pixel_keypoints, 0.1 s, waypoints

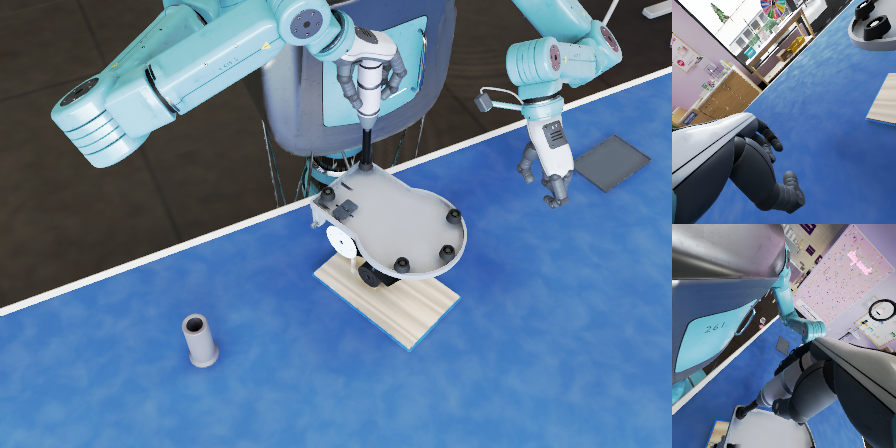R 45 -192 972, 3 58 81, 90 -36 23, 26, tips 6 28 123, 25 68 125, 7 71 125. L 341 -52 1117, 0 63 78, -44 -70 56, 21, tips 17 -22 106, 17 -72 108, 7 -43 74. Base. Camera 980, 0 -63 -78

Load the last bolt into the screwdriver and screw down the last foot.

R530209503520313505538303502t505516496i499494499m500491497 L717376499693442498705463500t500500500i499501499m499500500 B501500500
